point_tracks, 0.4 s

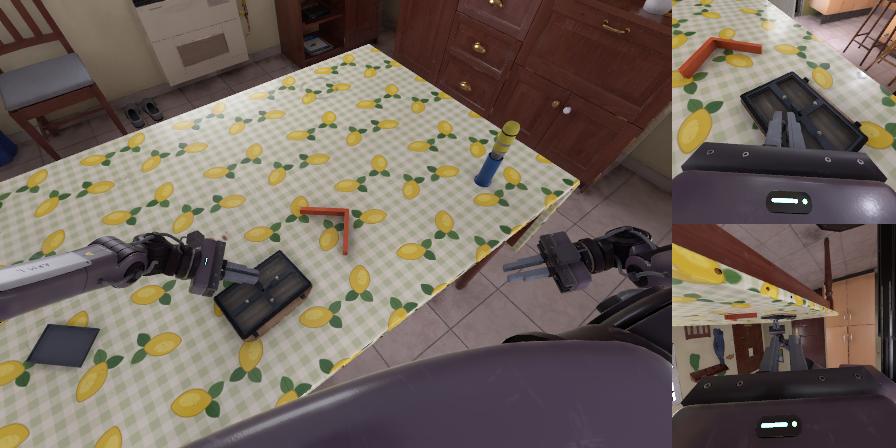R 364 100 669, -94 26 24, 8 82 -57, 13. L -189 118 725, 84 28 47, 4 82 -57, 6. Base. Head -20 55. Camera 700, 0 -57 -82
0: (575.0, 257.8, 0.640)
1: (507.5, 264.3, 0.678)
2: (513.7, 278.7, 0.659)
10: (195.3, 263.5, 0.669)
11: (250.2, 280.7, 0.717)
12: (251.5, 270.1, 0.732)
base: (0.000, 0.000, 0.000)
head: (-0.351, 0.960)

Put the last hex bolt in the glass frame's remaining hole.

0: (575.0, 257.8, 0.640)
1: (507.5, 264.3, 0.678)
2: (513.8, 278.7, 0.659)
10: (195.9, 263.8, 0.671)
11: (250.6, 280.8, 0.720)
12: (251.8, 270.5, 0.734)
